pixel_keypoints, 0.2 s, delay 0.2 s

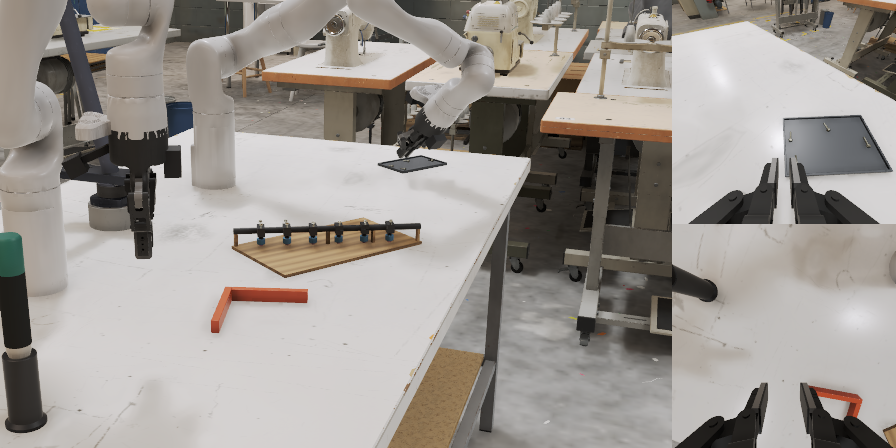R -255 16 1206, -1 95 30, -15 -30 94, 34. L 169 -178 2162, -43 47 77, 82 -16 55, 11. Camera 1326, 1 -95 -31

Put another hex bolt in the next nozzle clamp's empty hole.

L614356535585386532577389531
